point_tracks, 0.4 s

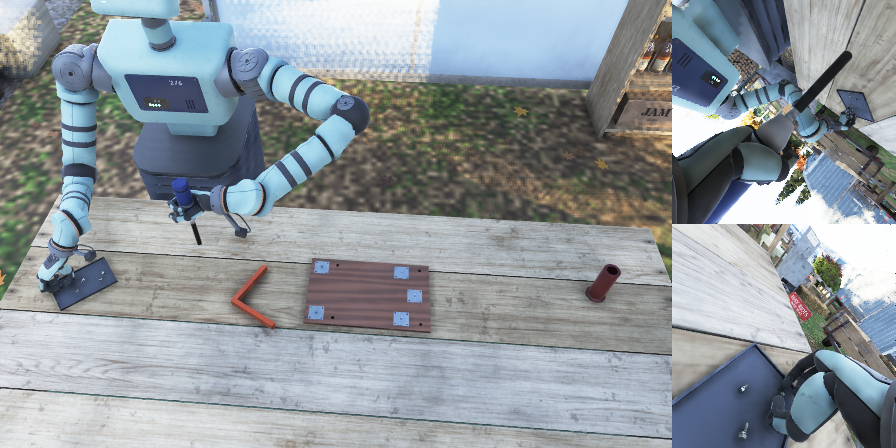R -708 163 1349, -1 64 77, -79 47 -39, 5, tips 15 27 91, 15 52 92, 6 37 62. L -377 -16 1155, -82 49 -29, 56 57 -61, 0, tips 31 -55 86, 17 -29 60, 5 -28 60. Base. Camera 1905, 0 -64 -77
0: (41.3, 258.9, 1.256)
1: (65.9, 283.5, 1.353)
2: (56.4, 288.5, 1.344)
3: (0.015, 0.027, 0.091)
4: (0.015, 0.052, 0.092)
5: (0.006, 0.037, 0.062)
10: (212.9, 190.2, 1.190)
11: (166.3, 218.2, 1.149)
12: (163.1, 213.2, 1.161)
13: (0.031, -0.055, 0.086)
14: (0.017, -0.029, 0.060)
15: (0.005, -0.028, 0.060)
base: (0.000, 0.000, 0.000)

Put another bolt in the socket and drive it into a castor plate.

0: (41.4, 259.4, 1.257)
1: (66.5, 283.8, 1.355)
2: (56.8, 288.9, 1.345)
3: (0.015, 0.026, 0.091)
10: (211.6, 189.9, 1.190)
11: (164.9, 218.1, 1.149)
12: (161.7, 213.1, 1.161)
13: (0.029, -0.063, 0.080)
14: (0.018, -0.036, 0.042)
15: (0.005, -0.037, 0.046)
